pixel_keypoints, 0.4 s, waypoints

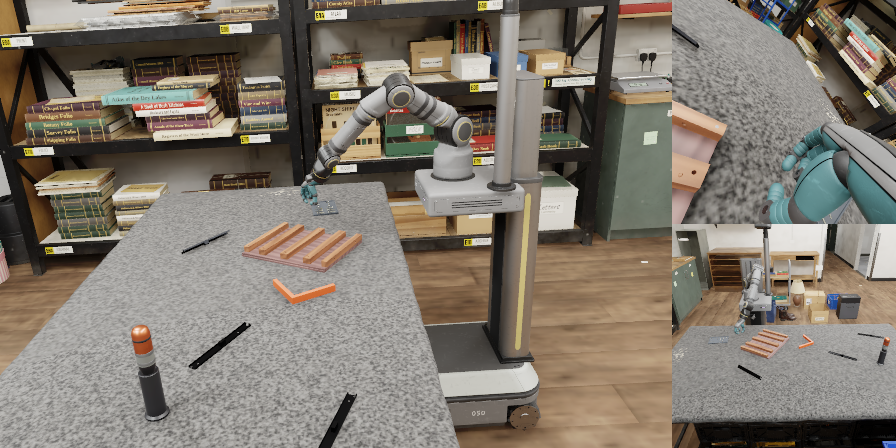R -93 -68 2009, 2 95 32, -59 -25 77, 9, tips 14 24 91, 15 54 92, 5 36 62. Base. Camera 743, -6 -93 -36

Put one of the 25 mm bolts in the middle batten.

R490412544490460545489459542t500501499i501492498m500500498 B500500500
